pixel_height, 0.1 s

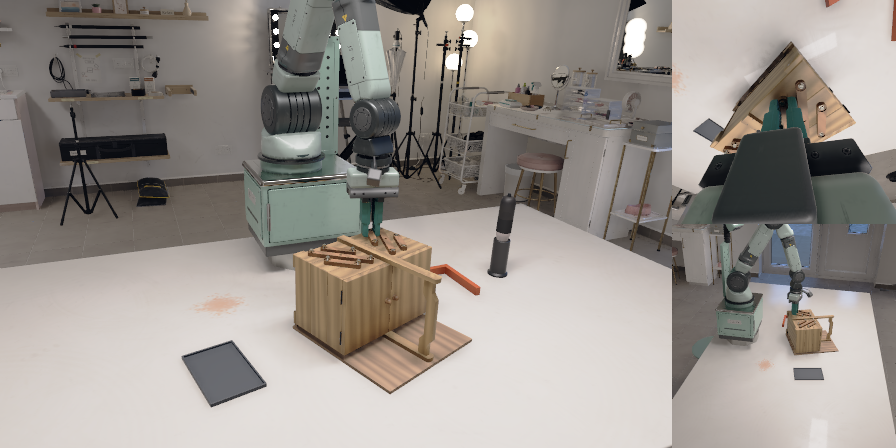R 76 370 954, 0 100 0, 99 0 14, 12. Camera 549, 1 35 94, 100 -2 0

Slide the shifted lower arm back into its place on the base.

R369230176500500500494
